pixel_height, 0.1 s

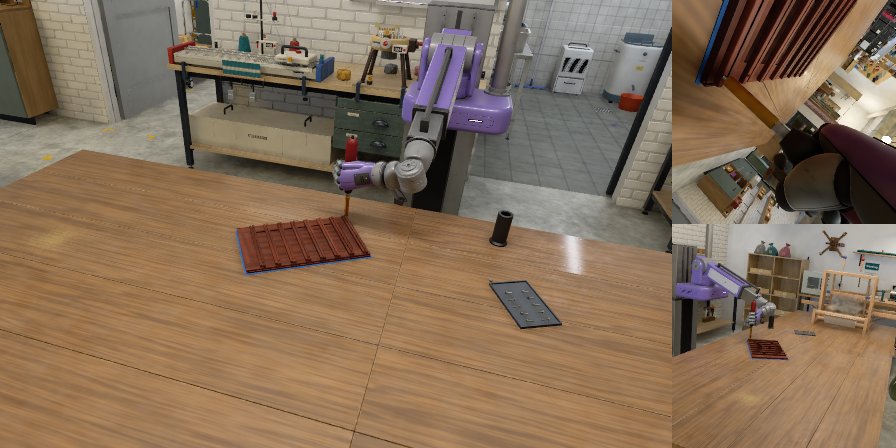R 37 532 1164, -39 10 91, -89 22 -41, 0, tips 35 65 102, 19 34 77, 5 29 74, -8 26 68, -20 28 67. Base. Camera 663, 3 52 86, 100 -5 0

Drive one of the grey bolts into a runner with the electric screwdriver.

R338171129499500500500t499502499i500499499m500500500r500500498l502501486 B500500500
